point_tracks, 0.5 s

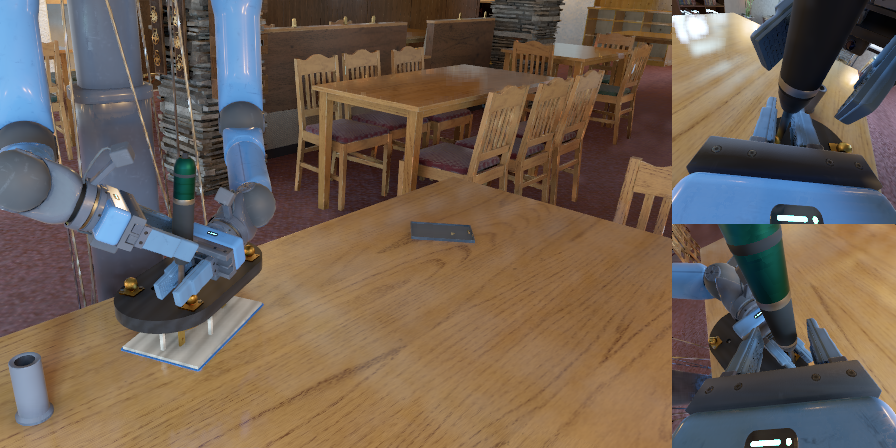R -224 22 871, 74 34 59, 46 39 -80, 62. L -237 97 881, -43 58 -69, -90 -27 34, 23. Base. Camera 573, 3 -92 -38
0: (97.9, 209.2, 0.801)
1: (171.7, 227.0, 0.904)
2: (186.3, 250.6, 0.839)
10: (218.3, 240.2, 0.964)
11: (159.4, 285.1, 0.889)
12: (183.4, 294.3, 0.874)
base: (0.000, 0.000, 0.000)

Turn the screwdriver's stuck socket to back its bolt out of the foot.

0: (98.7, 207.8, 0.802)
1: (172.0, 227.1, 0.905)
2: (186.4, 250.3, 0.840)
10: (231.3, 246.1, 0.950)
11: (159.7, 282.5, 0.896)
12: (176.9, 294.9, 0.871)
base: (0.000, 0.000, -0.001)
